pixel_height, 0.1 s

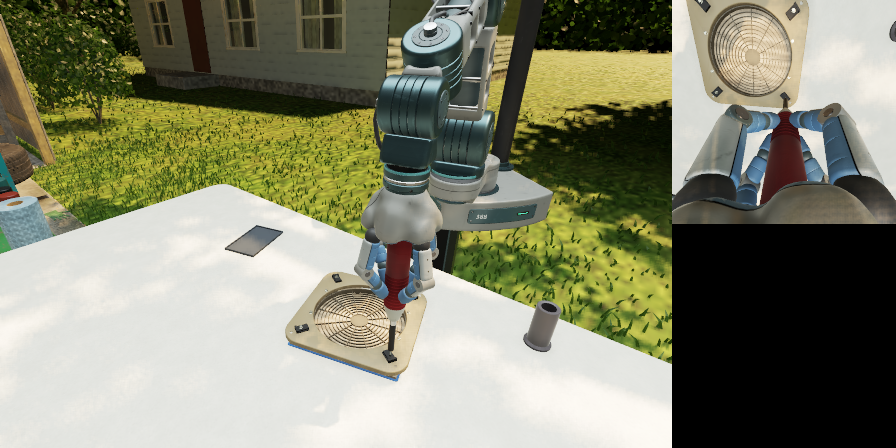R 89 337 443, -1 100 0, 45 0 -89, 27, tips 0 -21 156, 23 0 156, 0 25 156, -22 0 157. Base. Camera 523, 0 47 88, 100 0 0

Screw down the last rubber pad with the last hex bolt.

R394282187500500500485t501522487i463496475m503465478r540496470 B500500500
